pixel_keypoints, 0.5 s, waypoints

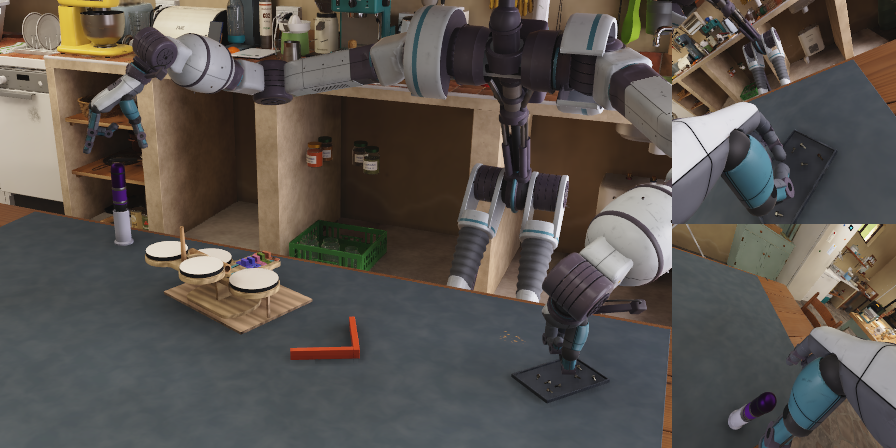R -542 -197 1924, -2 91 41, -94 12 -32, 78, tips 22 -8 153, 25 125 155, 7 56 106. L 411 257 1422, 3 92 39, -3 39 -92, 0, tips 24 -45 133, 27 -72 136, 9 -54 93. Base. Camera 1547, 0 -93 -37

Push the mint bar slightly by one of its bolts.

R275308500302376501257382499t499494498i498504498m501498488 Li500500500m500499499 B500500500
